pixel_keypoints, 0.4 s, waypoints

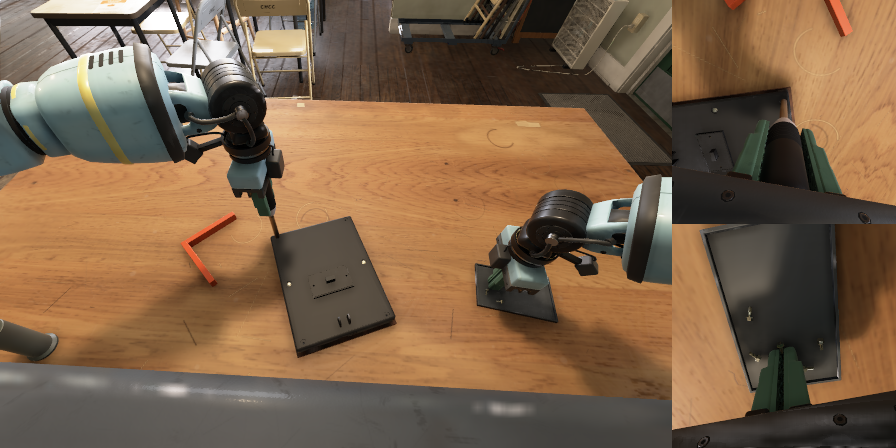R 326 119 583, 0 59 80, -17 79 -58, 3. L -131 -42 535, 0 59 81, 5 -81 59, 31. Base. Head 3 54. Camera 556, 0 -59 -81

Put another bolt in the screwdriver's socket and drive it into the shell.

R689541503656581500658592506 L414393508431462490429474523 B500500500
